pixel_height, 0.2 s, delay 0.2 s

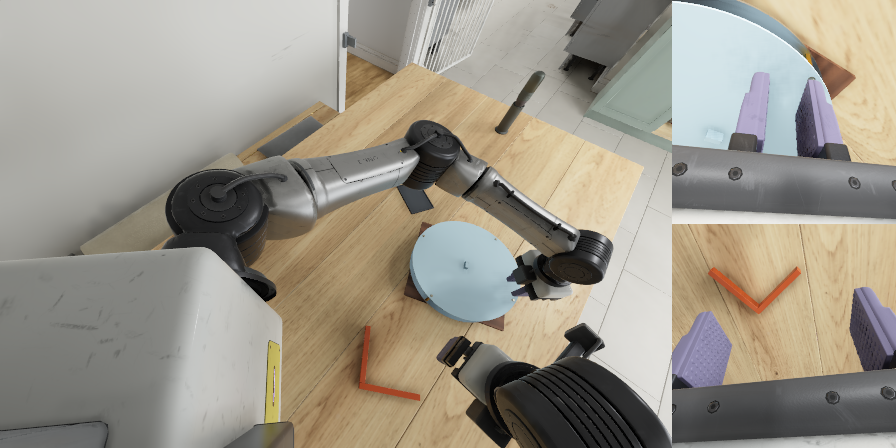R 199 412 -12, 12 98 12, 70 0 -71, 94. L 432 596 175, 0 100 0, 0 0 -100, 24. Base. Camera 686, 0 87 50, 100 0 0

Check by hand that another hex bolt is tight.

R480381274 L515271090500555500500 B500500500
